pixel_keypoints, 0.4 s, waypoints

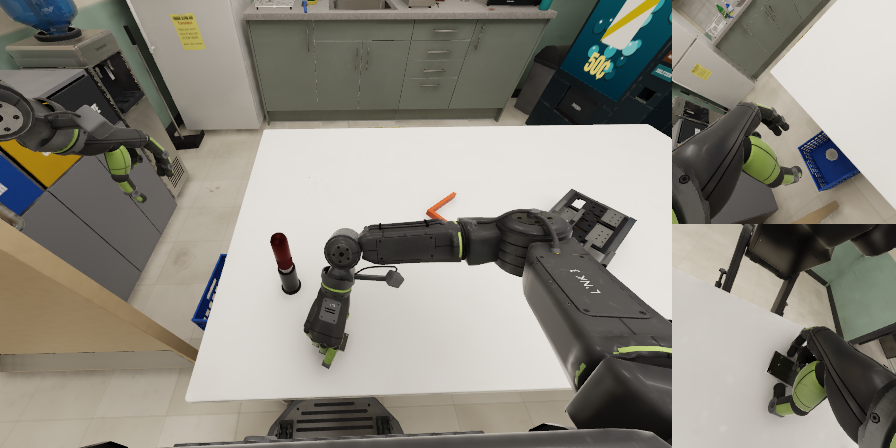R -3 250 550, -1 65 76, -30 73 -62, 27, tips 17 18 106, 16 76 107, 6 44 74, -10 40 66, -21 39 59. L -344 -78 477, 0 65 76, -14 75 -64, 58, tips 15 -10 124, 24 -83 125, 7 -83 125, -10 -41 66, -21 -39 60. Base. Head -2 49. Camera 576, 0 -65 -76

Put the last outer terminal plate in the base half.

R498641501499663488496679515t501516496i503484496m500500496r500500496l501500497 L274346500305456504328419496t500500500i499500500m500500500r500500500l500500500 B500500500
